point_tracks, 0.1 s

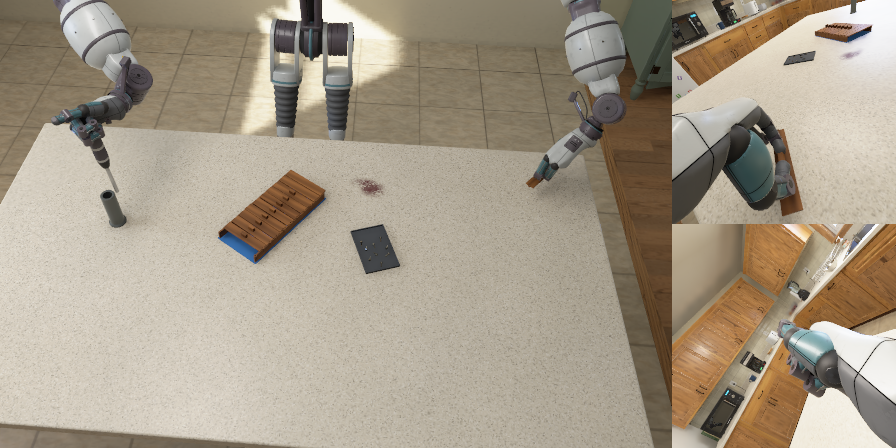R -564 -185 1465, 33 73 -60, -95 25 -21, 0, tips 71 123 96, 33 57 70, 7 45 70. L 601 -145 1824, -18 50 85, 67 -57 48, 5, tips 24 -40 133, 27 -73 135, 9 -56 79. Base. Camera 1376, 1 -63 -77
0: (88.0, 111.4, 1.536)
1: (97.1, 142.8, 1.467)
2: (88.3, 144.7, 1.462)
3: (0.071, 0.123, 0.096)
4: (0.033, 0.057, 0.070)
5: (0.007, 0.045, 0.070)
10: (562.3, 148.2, 1.722)
11: (544.4, 170.8, 1.830)
12: (540.1, 175.3, 1.818)
13: (0.024, -0.040, 0.133)
14: (0.027, -0.073, 0.135)
15: (0.009, -0.056, 0.079)
base: (0.000, 0.000, 0.000)

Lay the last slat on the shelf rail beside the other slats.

0: (87.9, 111.1, 1.535)
1: (97.1, 142.7, 1.467)
2: (88.3, 144.6, 1.462)
4: (0.033, 0.059, 0.069)
5: (0.008, 0.048, 0.068)
10: (553.0, 149.7, 1.718)
11: (534.8, 172.9, 1.824)
12: (531.6, 176.7, 1.814)
13: (0.025, -0.044, 0.131)
14: (0.028, -0.067, 0.133)
